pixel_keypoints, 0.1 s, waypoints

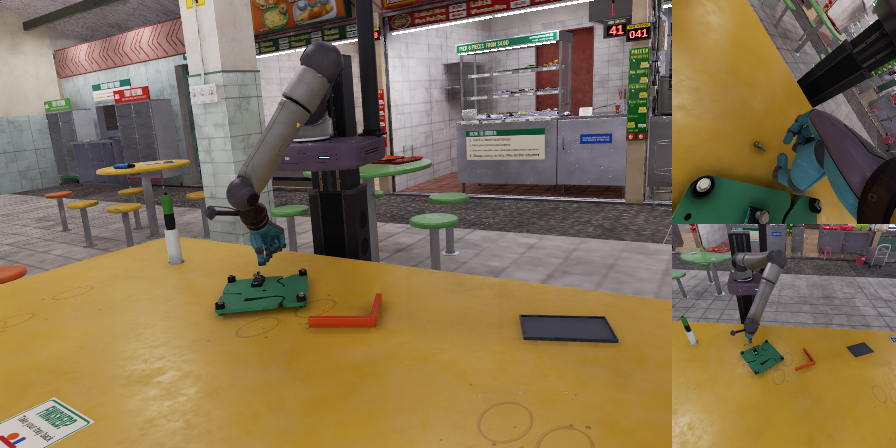R -178 106 1367, 16 97 21, 15 -23 96, 7, tips 17 32 106, 18 63 108, 6 43 74, -10 40 66, -21 39 60. Base. Camera 421, -8 -97 -22

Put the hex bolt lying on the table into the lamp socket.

R417495502428561503431558498t499500500i500500499m500501500r500500500l500500500 B500500500
